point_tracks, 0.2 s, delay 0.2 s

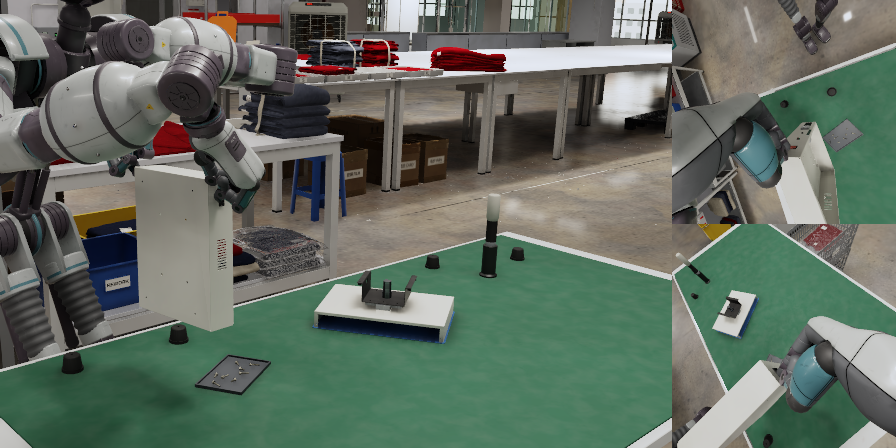R -199 -49 1410, -40 50 77, 83 56 7, 0, tips 29 54 100, 26 59 153, 8 55 93. L -363 -96 1563, 49 81 -31, 72 -58 -38, 0, tips 29 -55 100, 25 -65 155, 8 -54 93. Base. Camera 715, 3 -97 -26
0: (240.5, 154.4, 1.318)
1: (213.3, 190.9, 1.409)
2: (223.1, 197.5, 1.411)
3: (0.029, 0.054, 0.100)
4: (0.026, 0.059, 0.153)
5: (0.008, 0.055, 0.093)
10: (116.4, 122.4, 1.600)
11: (146.0, 168.7, 1.559)
12: (139.3, 175.1, 1.567)
13: (0.029, -0.055, 0.100)
14: (0.025, -0.065, 0.155)
15: (0.008, -0.054, 0.093)
base: (0.000, 0.000, 0.000)

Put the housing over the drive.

0: (239.3, 154.2, 1.323)
1: (211.6, 190.3, 1.414)
2: (221.4, 196.9, 1.415)
3: (0.029, 0.055, 0.100)
4: (0.030, 0.043, 0.146)
10: (118.7, 122.4, 1.597)
11: (148.9, 168.0, 1.556)
12: (142.2, 174.6, 1.563)
14: (0.028, -0.047, 0.148)
base: (0.010, 0.054, -0.032)
